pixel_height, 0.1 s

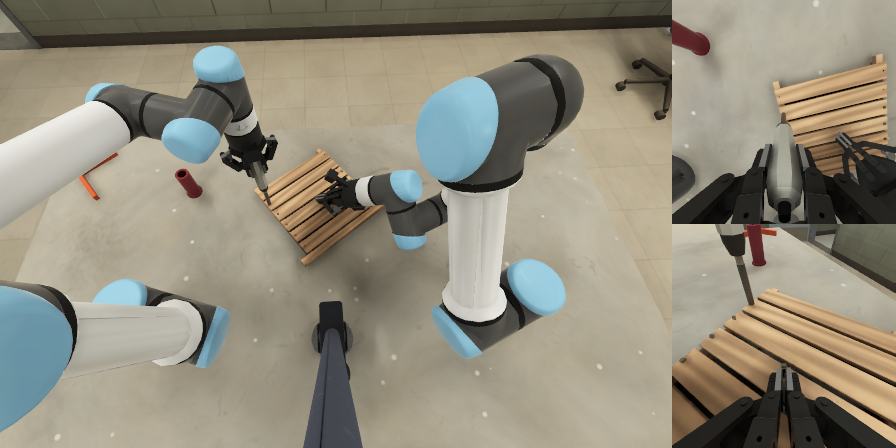R -35 792 482, -73 63 26, 33 -1 94, 2. L -197 635 477, 0 100 0, 90 0 43, 27. Camera 844, 0 89 45, 100 0 0

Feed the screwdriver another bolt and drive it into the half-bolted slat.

R323198049500500499498 L255166210500500500490
